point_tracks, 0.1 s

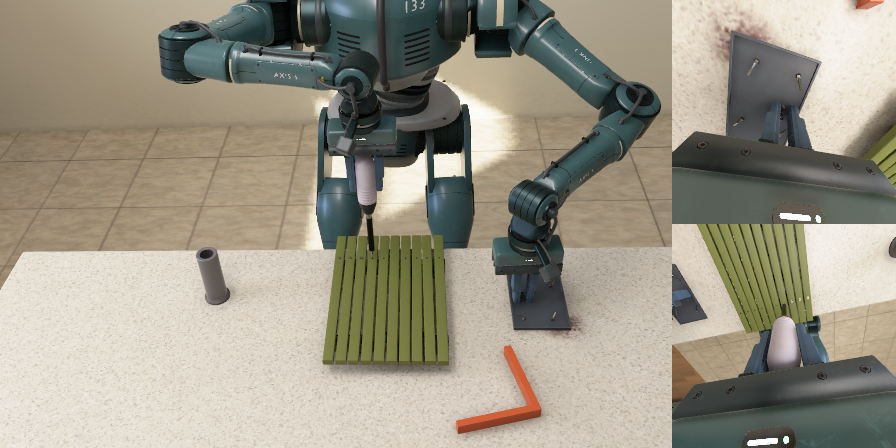R 52 -71 1293, 9 76 64, -99 2 12, 34. L 331 125 1328, 9 76 64, -100 6 7, 12. Base. Camera 988, -9 -77 -64
0: (360.4, 122.8, 1.217)
1: (380.8, 181.4, 1.290)
2: (349.7, 182.3, 1.296)
10: (527.3, 243.2, 1.251)
11: (512.9, 294.1, 1.329)
12: (531.0, 293.2, 1.327)
base: (0.000, 0.000, 0.000)

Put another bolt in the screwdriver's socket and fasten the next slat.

0: (360.4, 122.8, 1.217)
1: (371.2, 181.7, 1.292)
2: (359.4, 182.1, 1.295)
10: (527.5, 243.5, 1.252)
11: (513.2, 294.4, 1.330)
12: (531.3, 293.5, 1.328)
